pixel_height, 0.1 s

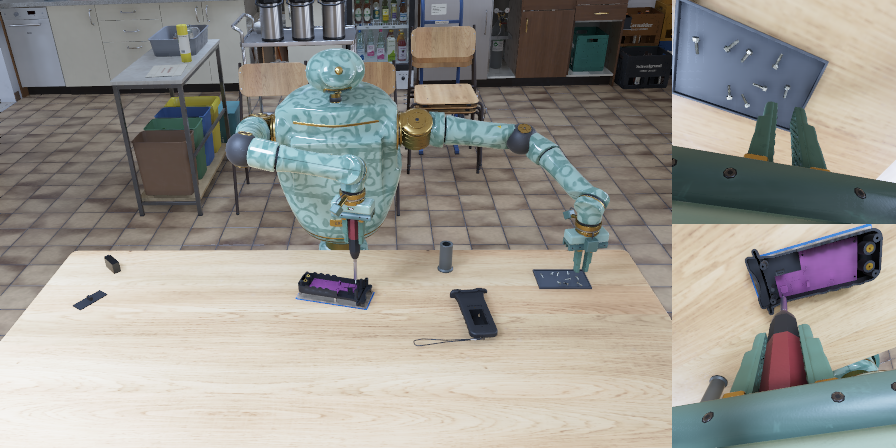R 15 890 1526, 1 100 3, -95 0 32, 30. L 666 1028 1550, 0 100 0, 100 0 9, 15. Base. Camera 1078, -2 48 87, 100 4 0

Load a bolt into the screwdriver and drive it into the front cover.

R353238184500500500470 L580266050 B500500500
